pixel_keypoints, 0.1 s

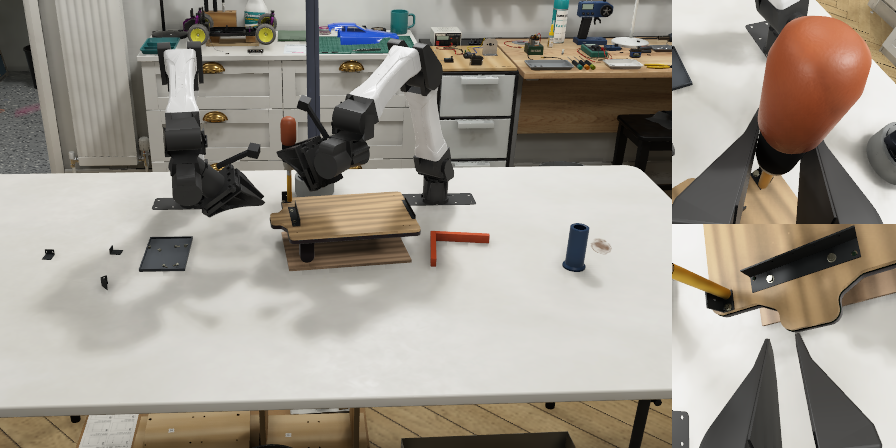R -163 -55 1700, 61 51 61, 15 68 -72, 17. L -109 -159 1740, -74 15 65, 56 -38 73, 29. Camera 835, 0 -90 -44

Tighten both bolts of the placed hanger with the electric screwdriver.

R384414500422451501423470499 L490373500454387498443396503
